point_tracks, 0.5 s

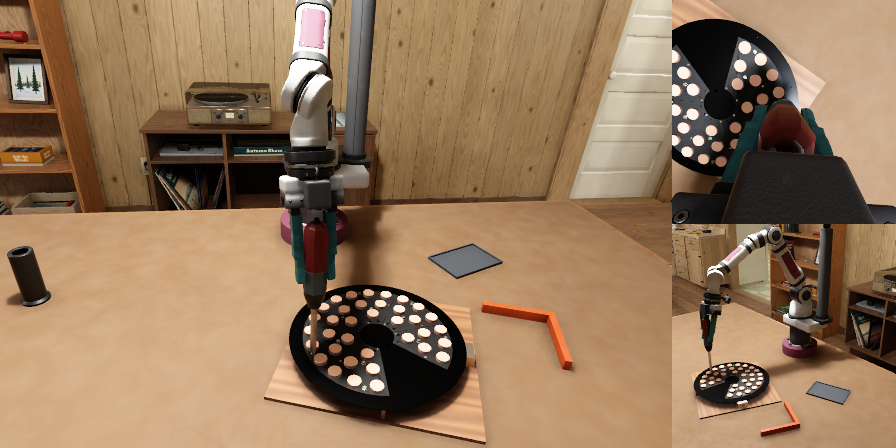R -29 69 601, 3 98 22, -95 10 -28, 32. Camera 520, 4 -89 -46
0: (310.6, 187.5, 0.575)
1: (331.9, 269.1, 0.608)
2: (296.5, 273.7, 0.593)

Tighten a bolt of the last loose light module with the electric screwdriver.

0: (310.2, 190.6, 0.578)
1: (327.4, 272.1, 0.610)
2: (300.4, 275.8, 0.598)
